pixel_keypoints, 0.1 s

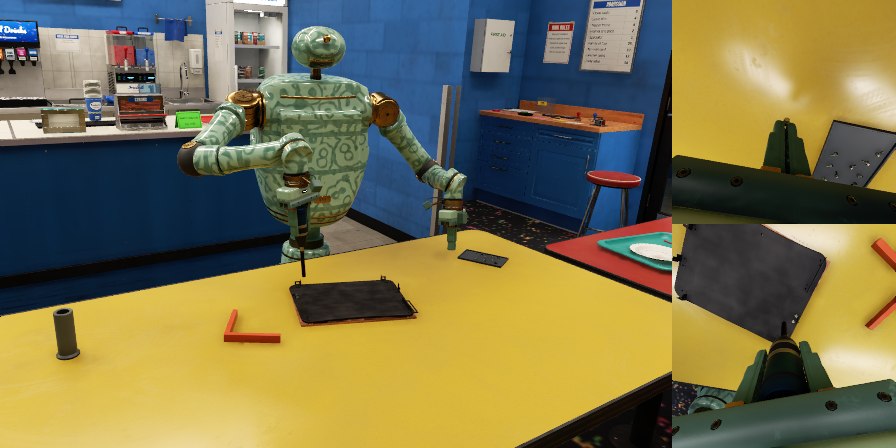R -93 14 1457, 6 95 32, -62 28 -73, 36. L 378 73 1802, 0 99 10, 58 -9 81, 2. Base. Camera 661, 3 -95 -30

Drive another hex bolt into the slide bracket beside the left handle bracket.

R452436493468496488463501507 L606480482603535480602535484
